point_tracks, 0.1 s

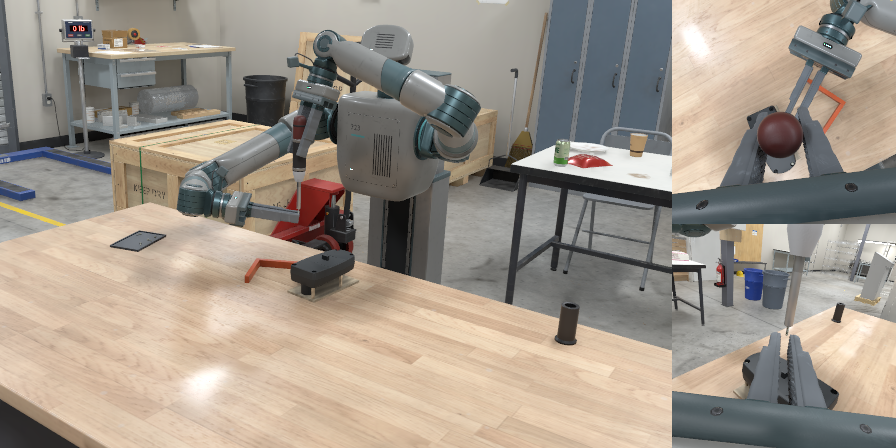R -105 -19 1804, 99 16 4, -1 31 -95, 9. L -93 -180 1747, -32 94 10, -56 -28 78, 33. Camera 730, 3 -95 -31
0: (246.0, 208.0, 1.800)
1: (293.7, 213.8, 1.818)
2: (292.9, 217.4, 1.790)
10: (312.2, 102.0, 1.734)
11: (291.1, 147.2, 1.767)
12: (302.4, 151.5, 1.726)

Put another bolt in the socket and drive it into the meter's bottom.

0: (246.1, 207.7, 1.800)
1: (293.7, 213.6, 1.819)
2: (292.9, 217.2, 1.791)
10: (318.6, 103.1, 1.700)
11: (298.8, 149.8, 1.726)
12: (306.5, 152.8, 1.699)
